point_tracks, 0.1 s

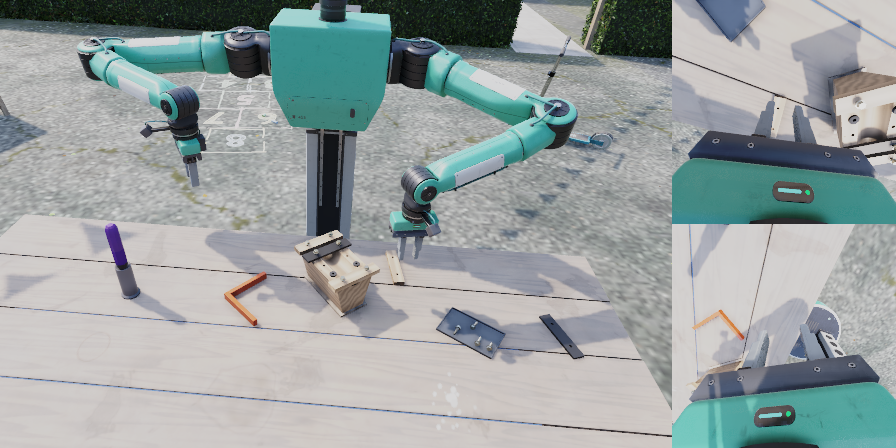R -387 -127 1244, -3 81 59, -44 -54 72, 46. L 186 77 1186, -4 80 59, -99 4 -13, 27. Base. Camera 1659, 4 -81 -59
0: (184.7, 135.0, 1.173)
1: (194.4, 181.7, 1.220)
2: (189.2, 170.3, 1.268)
10: (413.8, 214.9, 1.114)
11: (398.3, 253.3, 1.183)
12: (416.1, 252.4, 1.189)
base: (0.000, 0.000, 0.000)

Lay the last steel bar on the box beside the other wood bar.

0: (184.7, 135.0, 1.173)
1: (194.4, 181.7, 1.220)
2: (189.1, 170.3, 1.268)
10: (430.1, 220.6, 1.110)
11: (414.8, 260.9, 1.172)
12: (430.2, 256.2, 1.190)
